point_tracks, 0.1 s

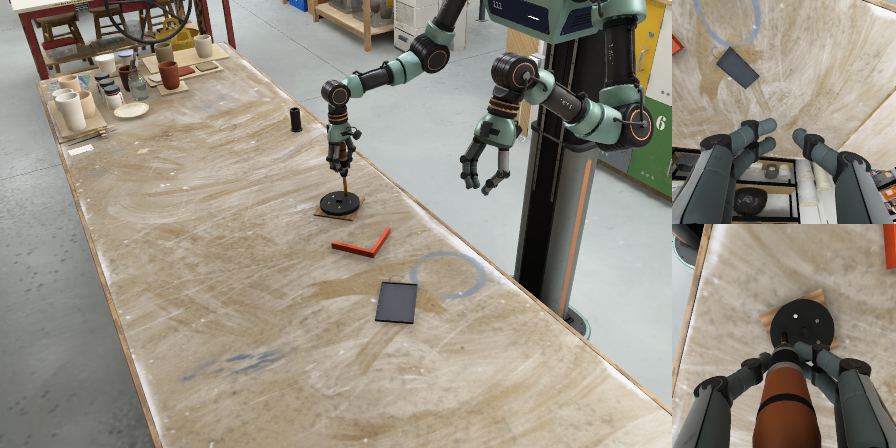R 23 -181 1988, 11 87 48, -62 43 -65, 22, tips 0 -21 146, 12 18 146, -12 19 146. L 300 -83 1325, -21 92 33, 61 39 -69, 17, tips 0 18 146, 12 -16 146, -12 -16 146. Base. Camera 1108, -6 -82 -57
0: (338.4, 128.9, 1.931)
1: (346.5, 162.6, 2.002)
2: (338.2, 167.6, 1.975)
3: (0.000, -0.021, 0.146)
4: (0.012, 0.018, 0.146)
5: (-0.012, 0.019, 0.146)
10: (496.0, 127.5, 1.286)
11: (485.7, 186.4, 1.312)
12: (472.1, 180.2, 1.338)
13: (0.000, 0.018, 0.146)
14: (0.012, -0.016, 0.146)
15: (-0.012, -0.016, 0.146)
base: (0.000, 0.000, 0.000)

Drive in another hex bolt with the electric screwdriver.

0: (334.1, 126.6, 1.957)
1: (343.1, 162.3, 2.010)
2: (337.7, 165.1, 1.991)
3: (0.000, 0.006, 0.134)
4: (0.012, 0.000, 0.138)
5: (-0.012, -0.003, 0.137)
10: (496.2, 127.3, 1.286)
11: (485.9, 186.2, 1.313)
12: (472.3, 180.0, 1.338)
14: (0.012, -0.015, 0.146)
